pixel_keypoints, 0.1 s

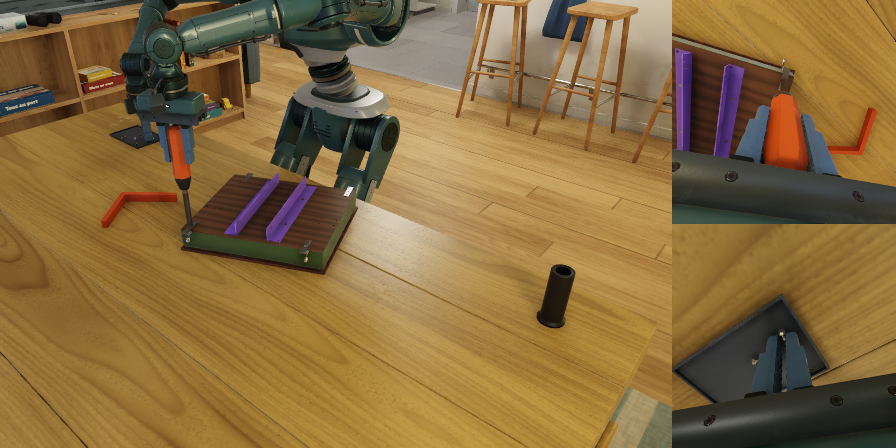R -549 -257 1645, 0 85 52, 48 46 -75, 7. L -297 -129 1069, -1 85 52, -98 -12 18, 30. Base. Camera 661, 0 -85 -52

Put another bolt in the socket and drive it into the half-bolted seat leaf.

R305309500311365502314371498 L334309502339399500349401505 B500500500
